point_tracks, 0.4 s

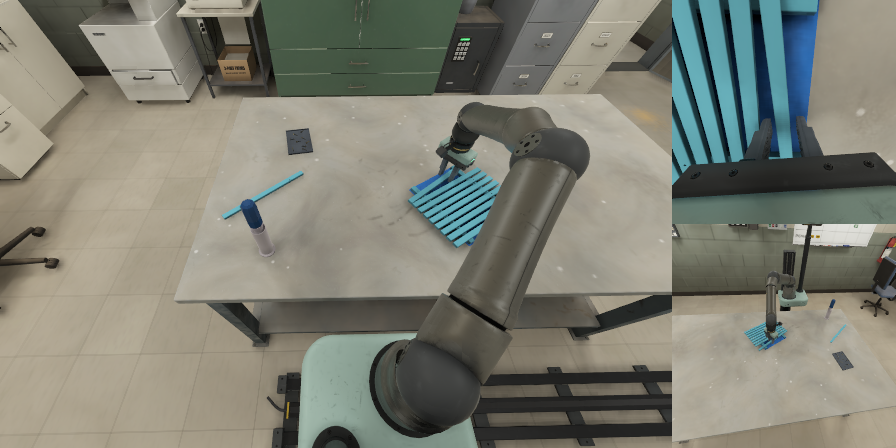R 384 -171 909, 2 56 83, -62 -64 45, 30. Base. Camera 671, 0 -57 -82
0: (458.1, 146.1, 0.810)
1: (451.4, 177.9, 0.898)
2: (439.6, 169.9, 0.921)
base: (0.000, 0.000, 0.000)

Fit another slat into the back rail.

0: (453.7, 141.5, 0.818)
1: (451.8, 176.1, 0.891)
2: (439.9, 169.6, 0.921)
